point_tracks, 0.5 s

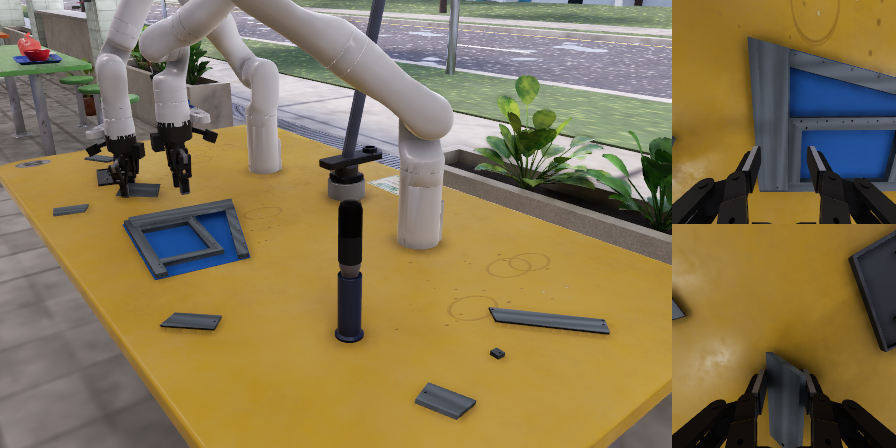R -560 -101 1551, 0 92 39, 10 -39 92, 37. L -364 -100 1350, 1 92 39, 49 34 -80, 51. Camera 536, 0 -92 -39
0: (120.7, 142.0, 1.504)
1: (122.4, 188.9, 1.525)
2: (131.6, 182.0, 1.577)
10: (174.0, 130.3, 1.303)
11: (184.1, 184.9, 1.321)
12: (175.8, 176.4, 1.378)

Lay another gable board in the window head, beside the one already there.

0: (120.3, 142.0, 1.504)
1: (122.9, 188.3, 1.529)
2: (130.5, 182.6, 1.573)
